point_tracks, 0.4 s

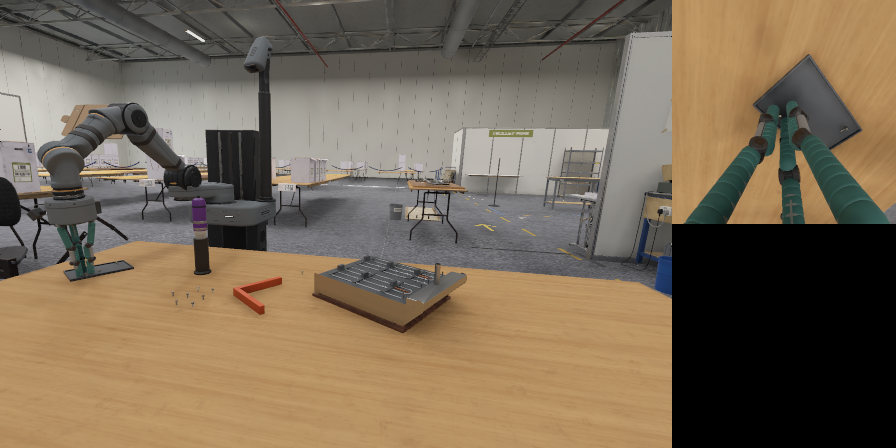R -691 125 876, -1 97 25, -76 -17 63, 14. Base. Camera 1086, 2 -98 -19
0: (74.6, 226.4, 0.846)
1: (84.9, 270.2, 0.866)
2: (81.7, 267.0, 0.887)
base: (0.000, 0.000, 0.000)

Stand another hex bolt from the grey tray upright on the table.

0: (74.9, 227.5, 0.847)
1: (85.2, 271.3, 0.866)
2: (81.9, 268.1, 0.888)
